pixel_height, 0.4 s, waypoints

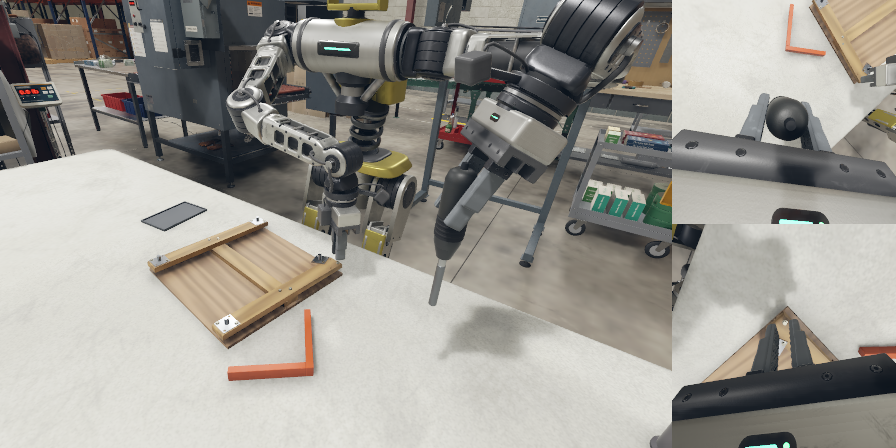R 22 420 638, 0 100 0, 30 0 -95, 14. L 143 177 367, -42 91 1, 0 -1 100, 36. Base. Camera 481, 2 48 88, 100 -4 0

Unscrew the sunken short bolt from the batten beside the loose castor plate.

R338252057500500500500 L451207305500500500490 B499500500
